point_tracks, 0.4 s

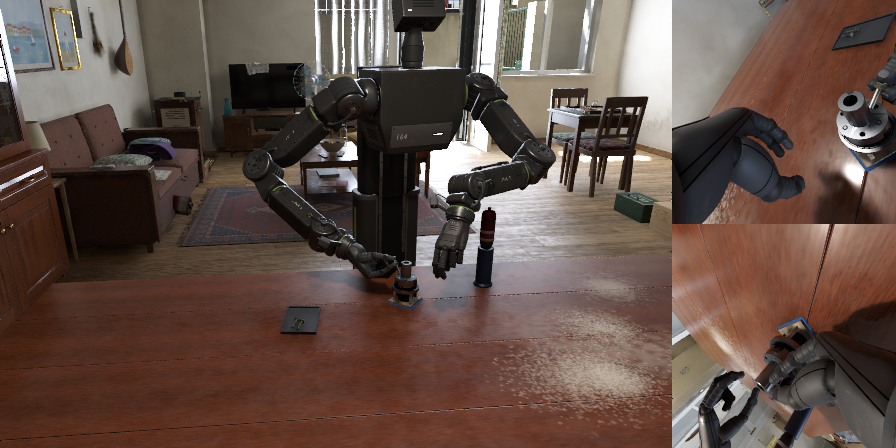R 134 92 1207, 86 -19 -48, 27 96 10, 1, tips 12 33 105, 20 46 106, 5 47 105, -8 34 52, -18 34 47. L 247 106 1148, 2 94 33, 51 -29 81, 30, tips 12 -18 104, 20 -61 105, 5 -61 105, -8 -34 55, -18 -33 50. Base. Camera 582, -1 -94 -33
0: (347.6, 268.2, 1.266)
1: (389.7, 256.9, 1.206)
2: (392.0, 265.3, 1.209)
3: (0.012, 0.033, 0.105)
4: (0.020, 0.046, 0.106)
5: (0.005, 0.047, 0.105)
6: (-0.008, 0.034, 0.052)
7: (-0.018, 0.034, 0.047)
10: (446.1, 219.9, 1.108)
11: (446.6, 265.5, 1.168)
12: (439.3, 273.6, 1.127)
13: (0.012, -0.018, 0.104)
14: (0.020, -0.061, 0.105)
15: (0.005, -0.061, 0.105)
16: (-0.008, -0.034, 0.055)
17: (-0.018, -0.033, 0.050)
base: (0.000, 0.000, 0.000)

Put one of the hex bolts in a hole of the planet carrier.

0: (347.3, 268.8, 1.268)
1: (389.4, 257.7, 1.209)
2: (391.5, 265.7, 1.211)
3: (0.014, 0.037, 0.104)
4: (0.019, 0.043, 0.105)
5: (0.005, 0.046, 0.104)
6: (-0.008, 0.034, 0.053)
10: (446.2, 219.9, 1.108)
11: (446.7, 265.5, 1.168)
12: (439.4, 273.6, 1.127)
13: (0.013, -0.018, 0.104)
15: (0.005, -0.060, 0.104)
16: (-0.008, -0.034, 0.056)
